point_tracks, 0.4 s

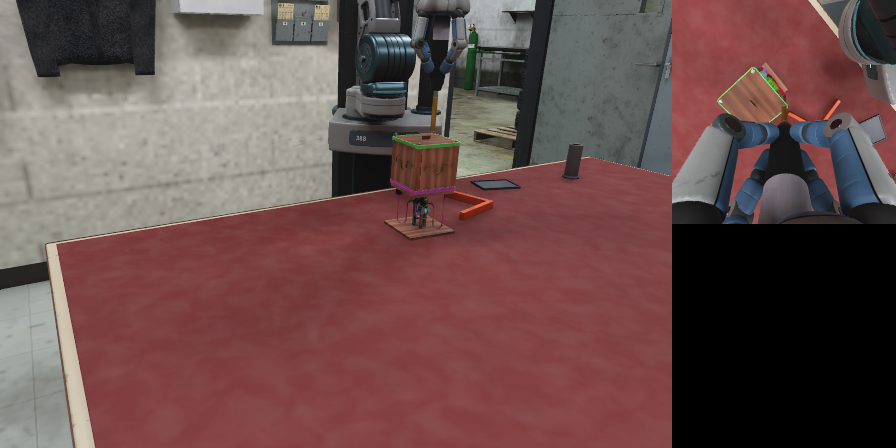R 211 -330 1069, -1 93 37, 87 -17 46, 25, tips 0 -20 156, 22 0 157, 0 24 157, -22 0 156. Base. Camera 1169, 2 -93 -36
0: (442.0, 0.6, 1.025)
1: (428.1, 63.9, 1.058)
2: (445.2, 63.4, 1.079)
3: (0.000, -0.020, 0.156)
4: (0.022, 0.000, 0.157)
5: (0.000, 0.024, 0.157)
6: (-0.022, 0.000, 0.156)
base: (0.000, 0.000, 0.000)

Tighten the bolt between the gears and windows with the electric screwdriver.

0: (441.7, 3.1, 1.027)
1: (430.7, 66.1, 1.064)
2: (442.2, 65.7, 1.078)
3: (0.000, 0.004, 0.142)
4: (-0.015, 0.000, 0.131)
5: (0.000, -0.016, 0.130)
6: (0.015, 0.000, 0.132)
